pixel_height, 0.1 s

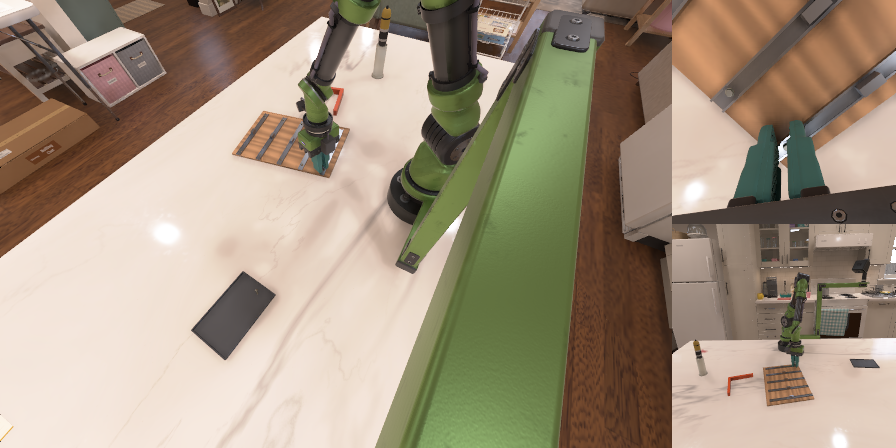R -43 505 485, -1 100 1, 75 0 66, 13. Camera 530, 0 87 50, 100 0 0

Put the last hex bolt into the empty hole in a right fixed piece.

R320164025500500500500
